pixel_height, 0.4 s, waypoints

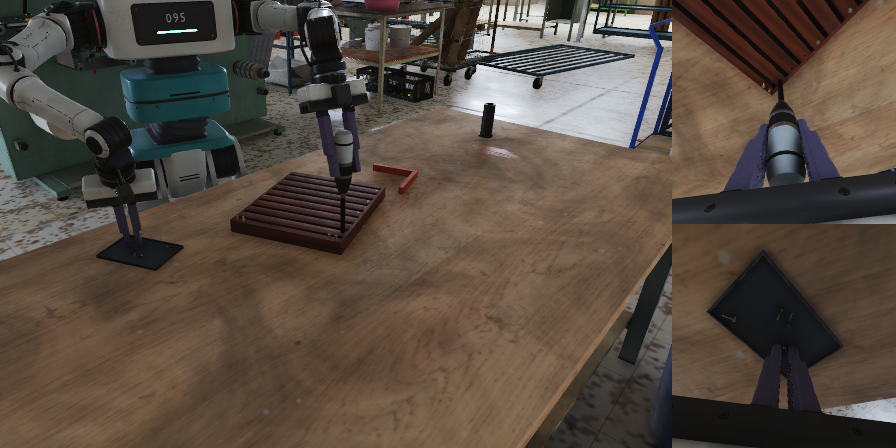R -434 540 937, -10 96 25, -94 -1 -35, 9. L 18 377 938, 17 94 -30, 87 0 50, 37. Base. Camera 559, 0 47 88, 100 0 0

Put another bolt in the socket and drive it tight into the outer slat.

R133238016473501489501 L344167183500500500463 B500500500
